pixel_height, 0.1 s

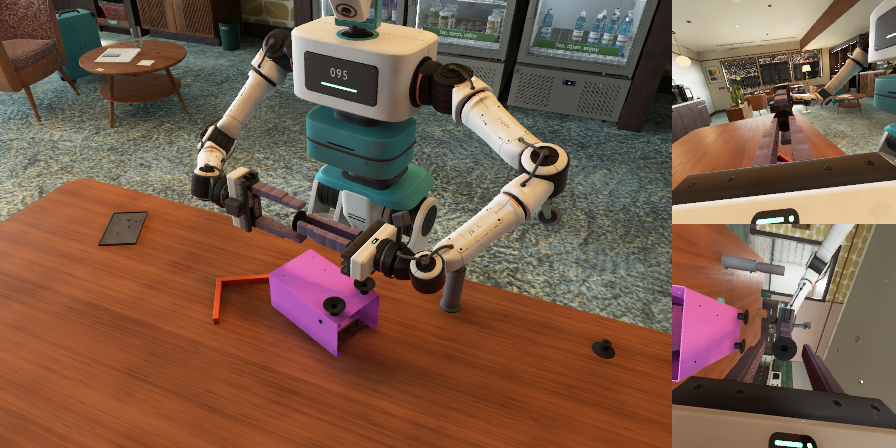R -72 599 837, 83 -1 -55, -1 -100 0, 68. L -53 598 825, -84 0 55, 55 0 83, 19. Base. Camera 837, 0 59 81, 100 0 0

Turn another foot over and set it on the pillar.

R298220239500500500471 L307224239500500500494 B500500500
